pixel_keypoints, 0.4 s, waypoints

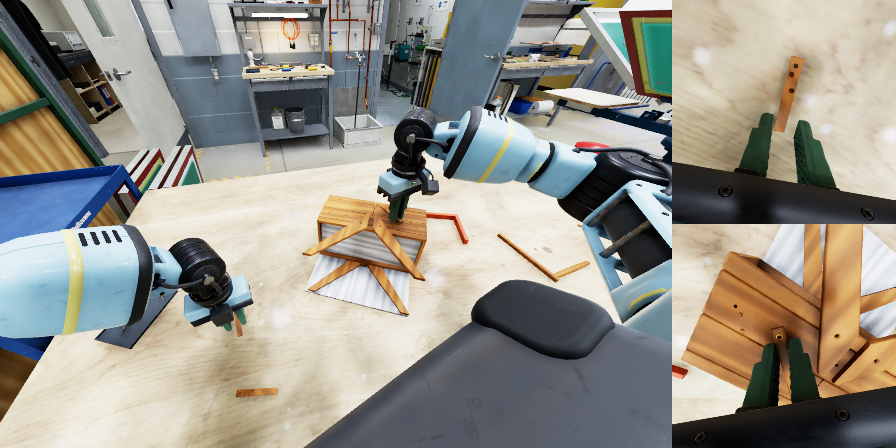R 153 -23 568, 0 74 67, -86 34 -37, 11. L -229 221 508, 1 74 67, 90 -30 32, 22. Base. Head -30 42. Camera 543, 0 -74 -67

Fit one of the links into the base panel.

R567427515561486510554491515 L380602500 B500500500
